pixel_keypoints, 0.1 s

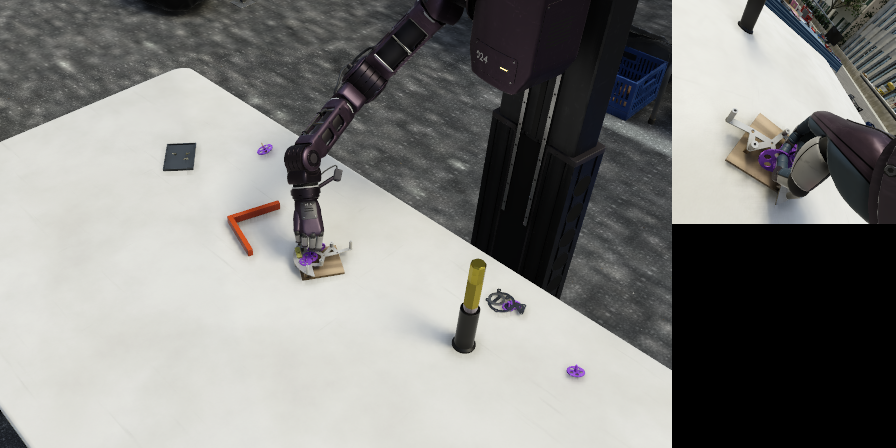R -46 53 1644, -1 74 67, 15 66 -73, 0, tips 14 32 90, 16 43 91, 6 38 54, -8 35 48, -18 35 43. Base. Camera 1164, 1 -75 -66

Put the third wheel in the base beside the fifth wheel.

R478466494t501503498i501497499m500500500r500499501l500500500 B500500500
